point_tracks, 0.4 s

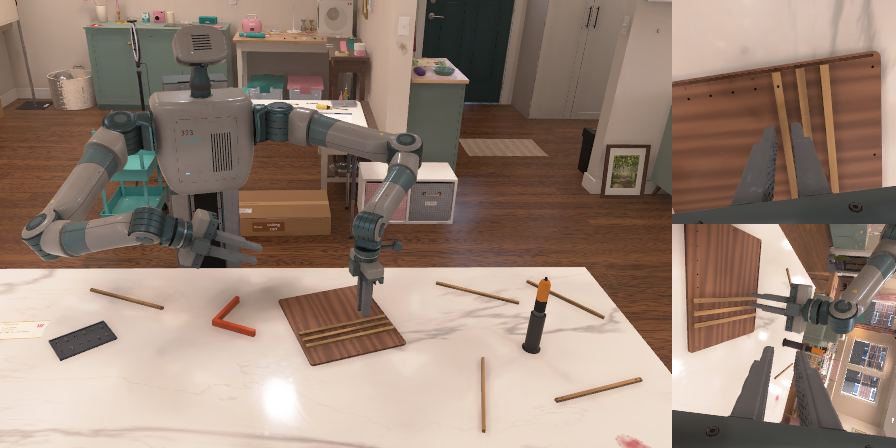R -198 71 1444, 85 26 46, 42 -86 -29, 24. L 77 238 1669, -3 89 45, 36 43 -83, 17. Base. Camera 1775, 3 -89 -45
0: (205.9, 240.1, 1.389)
1: (249.5, 260.1, 1.450)
2: (256.5, 244.8, 1.437)
10: (364.9, 271.4, 1.615)
11: (365.3, 311.8, 1.654)
12: (360.0, 304.4, 1.685)
base: (0.000, 0.000, 0.000)

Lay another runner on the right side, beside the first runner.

0: (206.0, 240.1, 1.389)
1: (249.5, 260.2, 1.450)
2: (256.5, 244.9, 1.437)
10: (365.1, 268.6, 1.610)
11: (365.5, 309.1, 1.649)
12: (360.2, 301.7, 1.680)
